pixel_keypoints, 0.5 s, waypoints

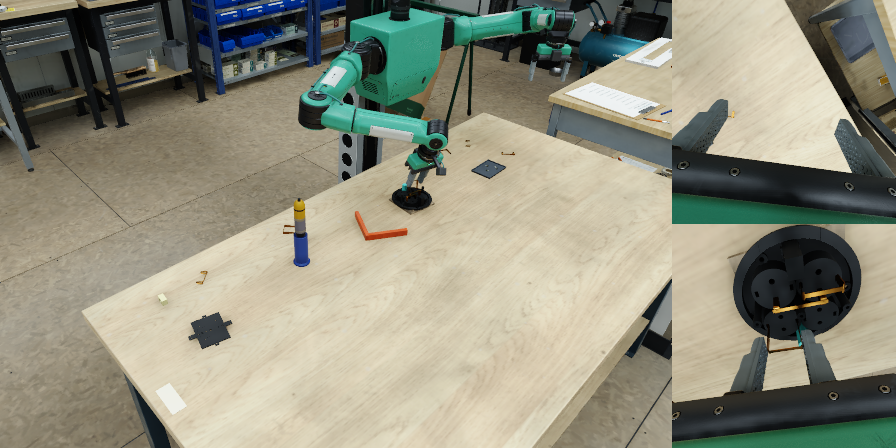R 261 -142 1719, -19 60 78, -86 28 -42, 36. L 799 -555 1976, -1 81 59, 100 2 -2, 110. Base. Camera 960, 0 -81 -59

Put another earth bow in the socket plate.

R591400498583433499573439501 L716233500 B500500500
